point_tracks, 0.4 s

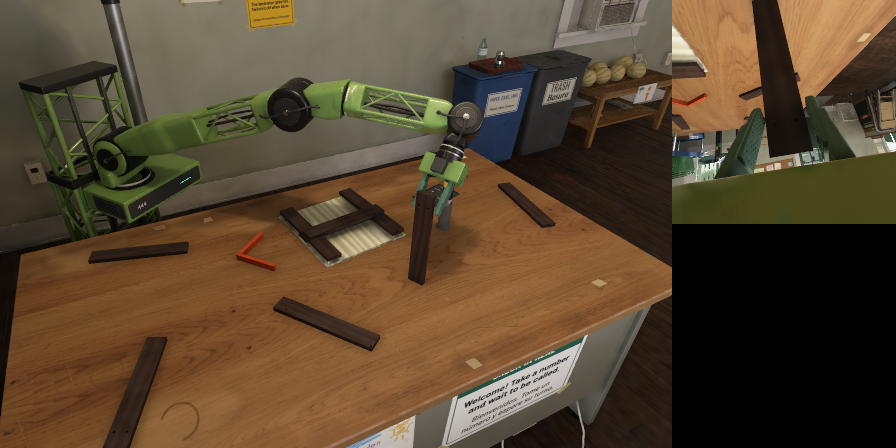R 228 -36 1198, -41 91 2, 77 35 -53, 53. Base. Camera 876, -1 -83 -56
0: (443.9, 165.6, 1.195)
1: (412.3, 204.0, 1.217)
2: (437.4, 213.7, 1.178)
base: (0.000, 0.000, 0.000)

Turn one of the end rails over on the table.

0: (443.6, 165.9, 1.195)
1: (419.8, 207.3, 1.205)
2: (429.0, 210.9, 1.190)
